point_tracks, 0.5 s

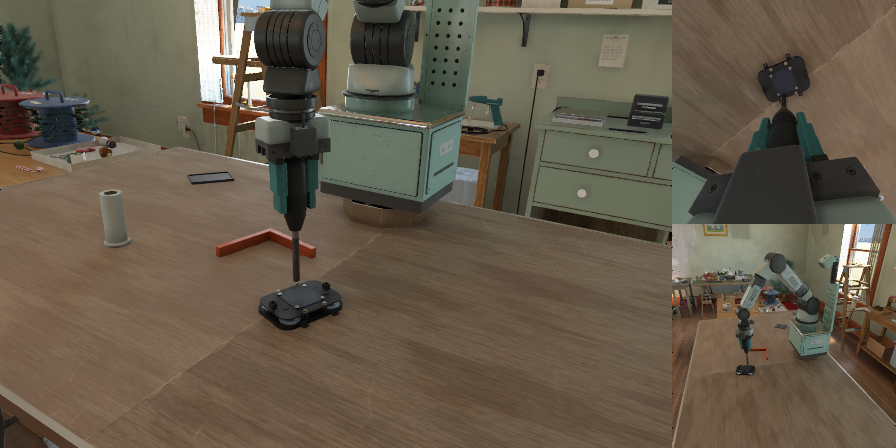R -61 -34 754, -1 93 37, -88 17 -45, 35. Camera 414, 3 -93 -37
0: (291.5, 117.9, 0.710)
1: (310.6, 197.0, 0.767)
2: (276.2, 202.9, 0.742)

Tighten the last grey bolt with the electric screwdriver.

0: (295.4, 117.0, 0.711)
1: (309.3, 196.7, 0.766)
2: (281.0, 200.9, 0.746)
